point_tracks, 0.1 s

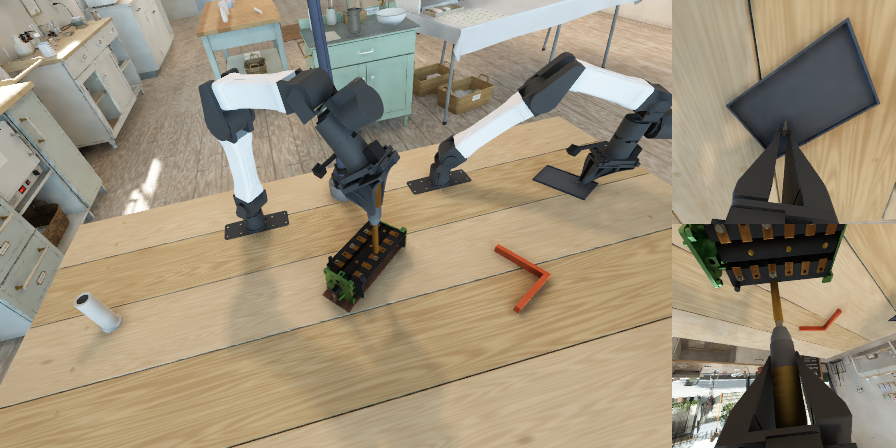R 76 -36 653, 61 74 29, 51 -65 57, 30. L 735 -132 959, 6 70 71, 6 -71 70, 11. Camera 682, -11 -70 -70
0: (336.5, 158.0, 0.619)
1: (367.2, 212.8, 0.639)
2: (378.1, 197.7, 0.667)
10: (603.8, 143.1, 0.874)
11: (579.9, 175.4, 0.970)
12: (584.9, 181.8, 0.948)

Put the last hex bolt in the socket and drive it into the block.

0: (336.3, 158.0, 0.619)
1: (367.6, 212.1, 0.640)
2: (377.5, 198.4, 0.666)
10: (604.8, 141.6, 0.869)
11: (580.5, 174.3, 0.965)
12: (585.8, 180.5, 0.944)
